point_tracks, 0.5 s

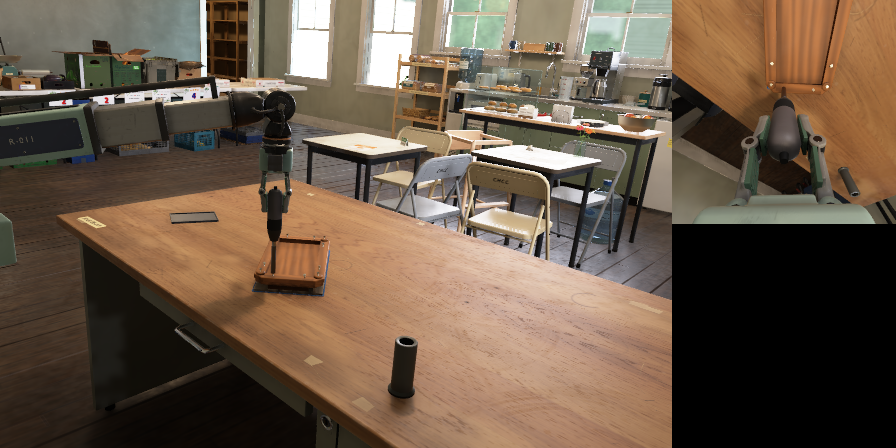R -140 -43 1290, -6 95 30, 100 4 6, 34. Base. Camera 578, 6 -95 -31
0: (275.4, 152.8, 1.253)
1: (262.2, 203.9, 1.288)
2: (285.8, 204.9, 1.291)
base: (0.000, 0.000, 0.000)

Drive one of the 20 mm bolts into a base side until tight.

0: (275.5, 156.0, 1.255)
1: (264.2, 206.9, 1.291)
2: (283.5, 207.9, 1.293)
